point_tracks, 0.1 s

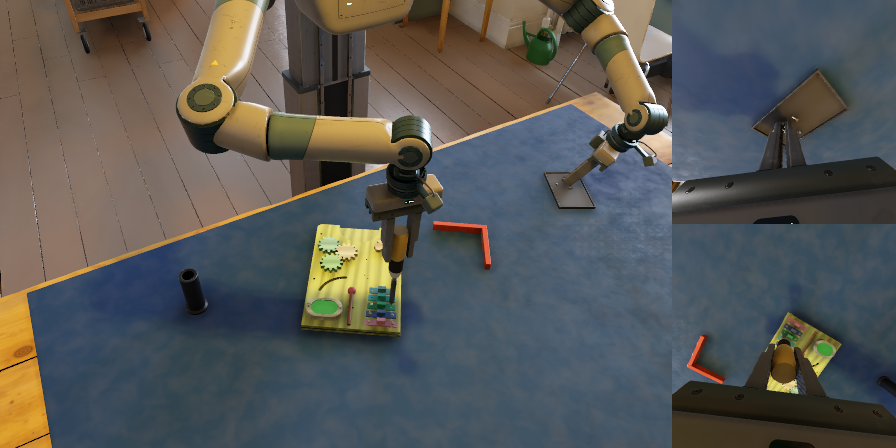R 120 54 1072, 0 72 69, -96 20 -20, 34. L 644 -123 1503, -33 48 81, -60 56 -57, 6. Base. Camera 1736, 0 -72 -69
0: (401.8, 205.2, 0.988)
1: (409.5, 248.1, 1.077)
2: (383.6, 253.8, 1.066)
10: (602.0, 152.3, 1.406)
11: (568.4, 180.4, 1.496)
12: (571.8, 175.6, 1.511)
base: (0.000, 0.000, 0.000)

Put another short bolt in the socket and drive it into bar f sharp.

0: (401.9, 204.8, 0.988)
1: (401.5, 249.5, 1.073)
2: (391.8, 251.6, 1.069)
10: (602.9, 151.0, 1.399)
11: (569.4, 179.0, 1.489)
12: (571.8, 175.1, 1.501)
